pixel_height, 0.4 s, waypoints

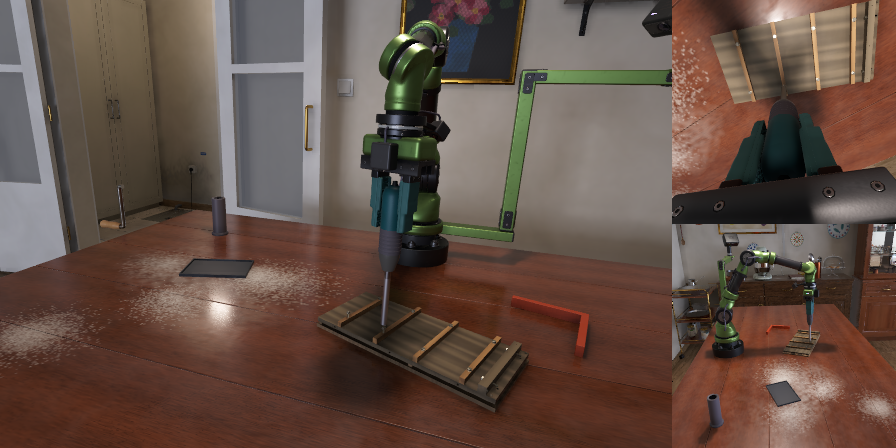R 88 159 582, -2 100 -2, 76 0 -65, 34. Camera 371, 1 27 96, 100 -3 0

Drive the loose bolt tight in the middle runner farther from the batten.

R392221210500500500490
